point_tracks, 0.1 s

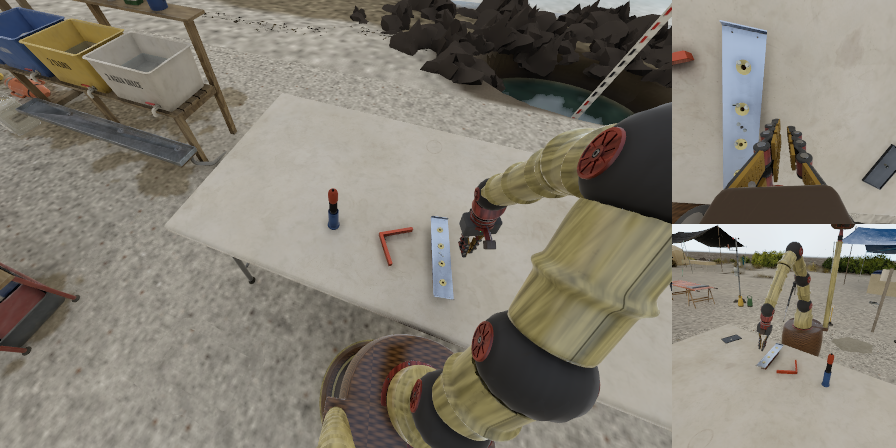R 435 82 841, 18 56 81, 98 -10 -15, 10. Base. Camera 852, 0 -53 -85
0: (475.9, 228.0, 0.744)
1: (461.4, 248.2, 0.843)
2: (471.0, 247.5, 0.839)
base: (0.000, 0.000, 0.000)

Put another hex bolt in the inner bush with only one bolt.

0: (483.4, 231.6, 0.738)
1: (467.3, 250.6, 0.839)
2: (477.3, 251.3, 0.832)
